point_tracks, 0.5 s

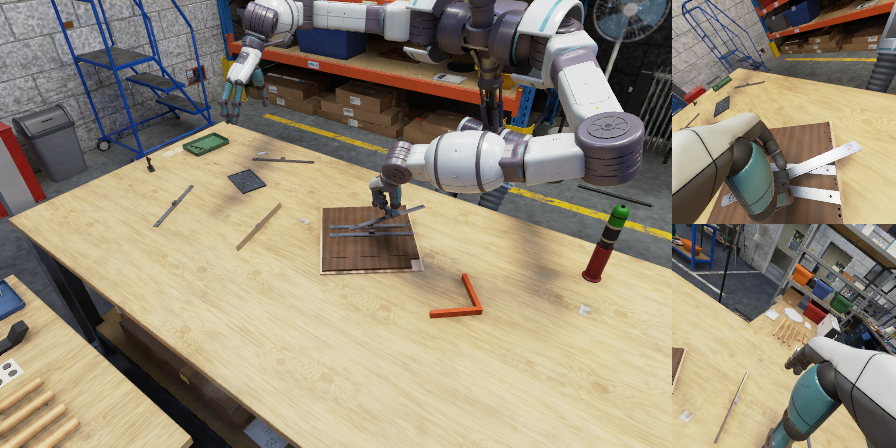R -257 -337 1271, 2 80 60, -57 50 -65, 119, tips 21 -13 152, 30 130 154, 6 130 154. L 157 -30 1304, 15 82 55, 50 42 -76, 0, tips 24 -45 133, 28 -67 135, 9 -56 79. Base. Camera 844, -3 -80 -60
0: (242.0, 67.8, 1.199)
1: (264.0, 101.5, 1.316)
2: (231.2, 117.1, 1.225)
3: (0.021, -0.013, 0.152)
4: (0.030, 0.130, 0.154)
5: (0.006, 0.130, 0.154)
10: (383.3, 178.4, 1.238)
11: (388.6, 214.5, 1.296)
12: (384.8, 211.8, 1.311)
13: (0.024, -0.045, 0.133)
14: (0.028, -0.067, 0.135)
15: (0.009, -0.056, 0.079)
base: (0.000, 0.000, 0.000)

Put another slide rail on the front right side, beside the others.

0: (241.9, 67.8, 1.199)
1: (264.0, 101.6, 1.316)
2: (231.1, 117.1, 1.226)
5: (0.006, 0.130, 0.155)
10: (368.6, 169.7, 1.294)
11: (372.3, 205.8, 1.348)
12: (370.8, 202.8, 1.365)
13: (0.025, -0.051, 0.130)
14: (0.029, -0.062, 0.132)
